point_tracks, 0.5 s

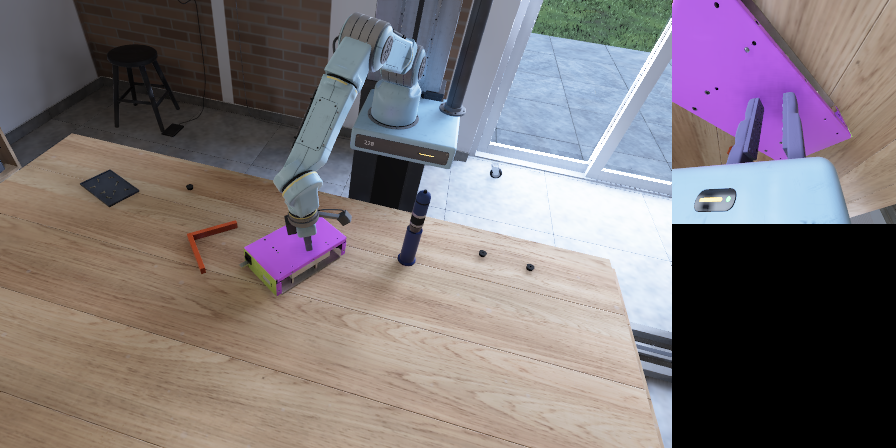R -66 49 1012, 6 70 71, 21 69 -69, 22. Base. Camera 825, 7 -72 -69
0: (301.5, 207.0, 0.927)
1: (306.0, 237.1, 1.027)
2: (308.9, 249.9, 0.998)
base: (0.000, 0.000, 0.000)

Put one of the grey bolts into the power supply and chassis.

0: (302.8, 177.8, 0.918)
1: (308.6, 210.9, 1.019)
2: (311.7, 223.0, 0.989)
